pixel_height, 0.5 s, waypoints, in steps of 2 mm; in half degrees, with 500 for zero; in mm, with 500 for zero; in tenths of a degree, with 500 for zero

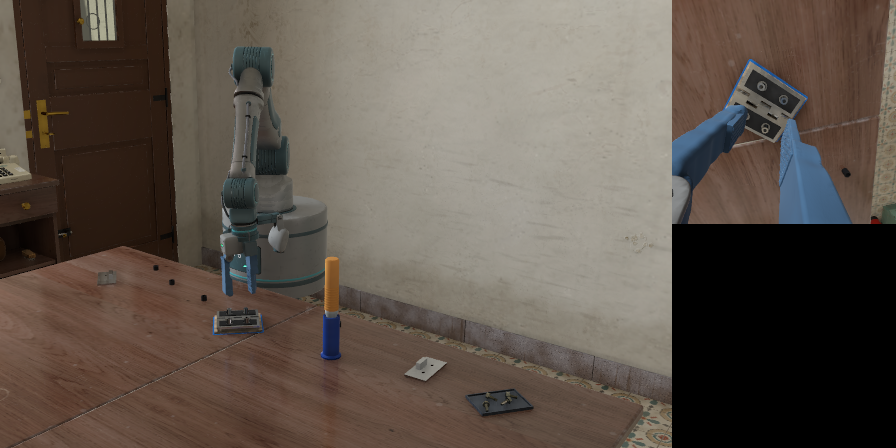R -210 650 1728, 6 100 2, 91 -6 42, 46. Base. Camera 1505, 0 27 96, 100 -1 0

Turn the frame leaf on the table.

R249295417500500500500 B500500500
